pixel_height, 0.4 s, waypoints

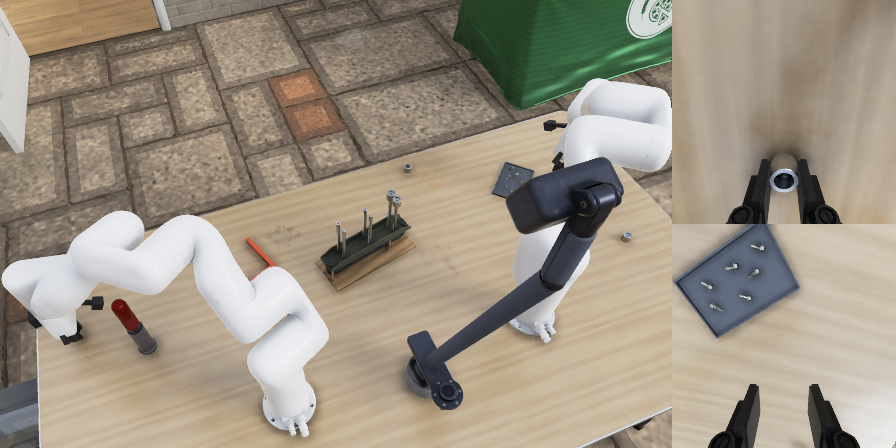R 640 1126 1064, -1 100 0, 84 1 55, 42. L -700 1219 599, 0 100 0, 35 0 -94, 23. Camera 1256, -2 80 61, 100 2 0

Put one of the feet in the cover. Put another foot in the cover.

R613192075500500499500 L072329037500500500478
